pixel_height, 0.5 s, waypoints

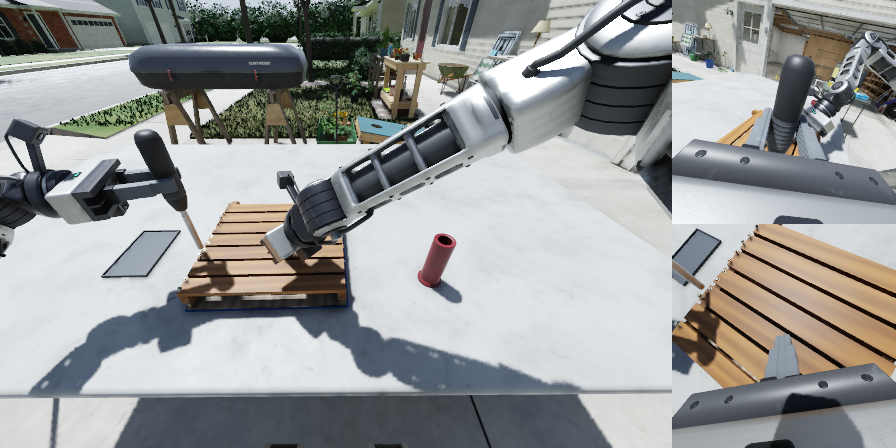R -109 335 330, -45 78 43, 69 0 73, 0. L -271 182 332, 94 3 35, 35 0 -94, 34. Base. Head 0 40. Camera 404, 0 64 77, 100 0 0

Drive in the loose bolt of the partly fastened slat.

R283250057499500499501 L165184219500500500490 B500500500 E501500
